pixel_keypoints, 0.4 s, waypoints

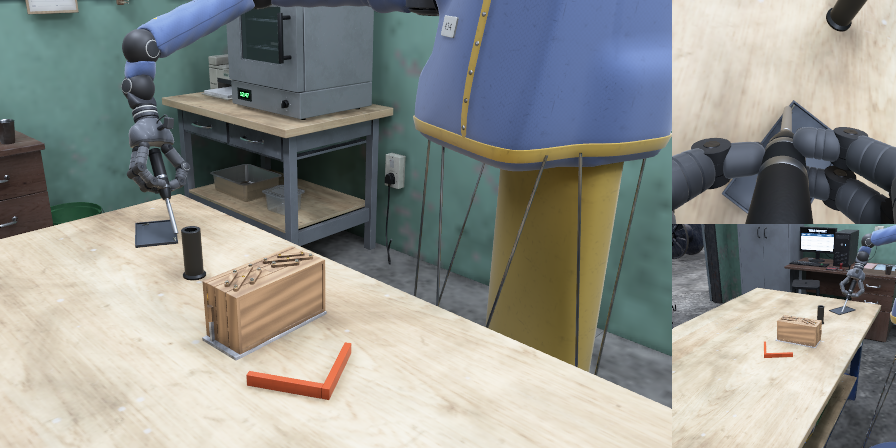R -408 -81 1536, 28 95 -13, -65 9 -76, 16, tips 0 -24 159, 15 15 158, -15 13 160. Base. Camera 593, 0 -93 -37

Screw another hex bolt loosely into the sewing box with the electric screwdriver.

R315384516332449503325450513t500511495i500489493m500491496
